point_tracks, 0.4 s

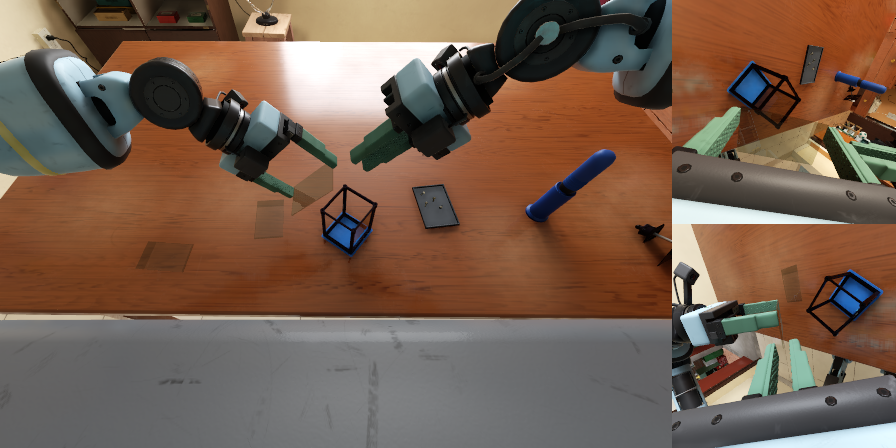R 40 -92 371, -69 37 62, 72 28 63, 15. L -48 -79 441, 70 36 61, 71 -36 -60, 99. Base. Head 0 60. Camera 1281, 0 -50 -87
0: (445.9, 100.4, 0.296)
1: (355.5, 151.1, 0.360)
2: (371.8, 162.0, 0.382)
10: (238.5, 134.1, 0.368)
11: (330.9, 156.7, 0.405)
12: (284.3, 190.6, 0.477)
base: (0.000, 0.000, 0.000)
head: (0.000, 1.048)

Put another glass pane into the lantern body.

0: (421.5, 115.0, 0.313)
1: (338.1, 158.9, 0.376)
2: (354.4, 170.5, 0.397)
10: (237.9, 134.5, 0.368)
11: (327.3, 158.9, 0.409)
12: (286.5, 188.7, 0.473)
head: (-0.003, 1.045)
